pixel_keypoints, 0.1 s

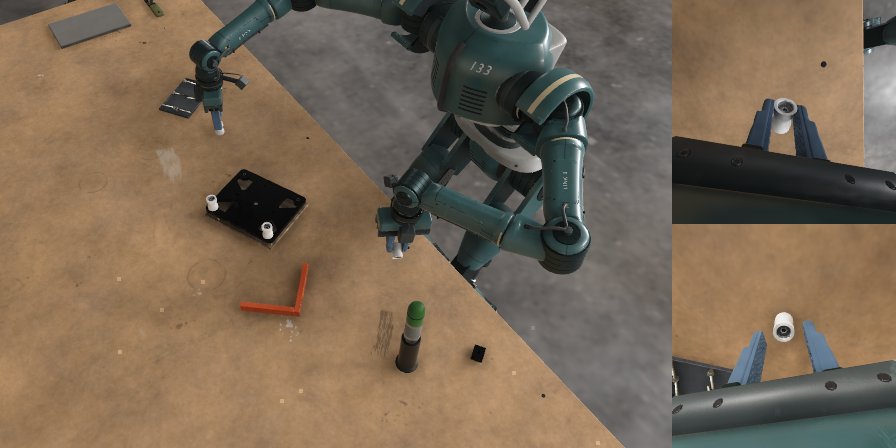R -320 -284 1764, 0 62 79, 13 78 -61, 43. L 136 48 1456, -7 57 82, 99 -5 12, 23. Base. Camera 1256, 0 -62 -78

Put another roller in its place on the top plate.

L551482506547512514532514514 B500500500
